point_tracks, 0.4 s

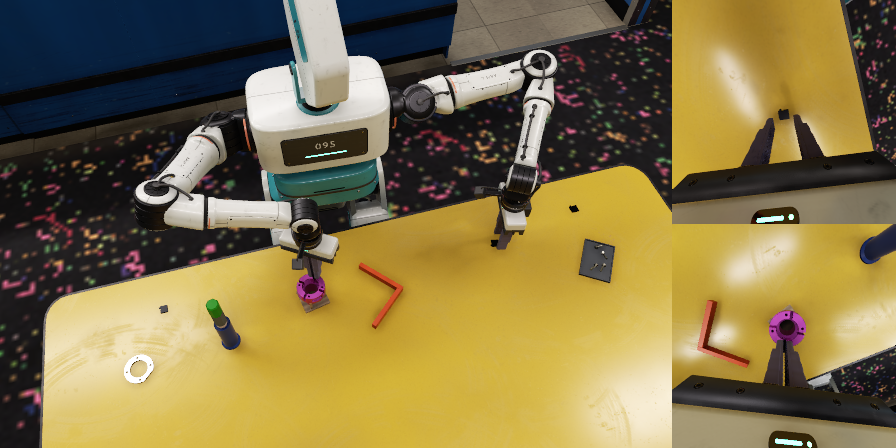R -53 119 1453, 6 53 85, -94 -26 23, 4. L 440 37 1557, 5 54 84, 1 -84 54, 36. Base. Camera 1379, -5 -54 -84
0: (309.1, 247.1, 1.352)
1: (318.2, 272.2, 1.451)
2: (309.1, 269.5, 1.456)
10: (508.5, 211.9, 1.456)
11: (498.0, 228.1, 1.572)
12: (501.1, 246.1, 1.541)
base: (0.000, 0.000, 0.000)

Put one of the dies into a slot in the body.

0: (309.1, 247.9, 1.352)
1: (317.4, 272.8, 1.452)
2: (309.9, 270.5, 1.456)
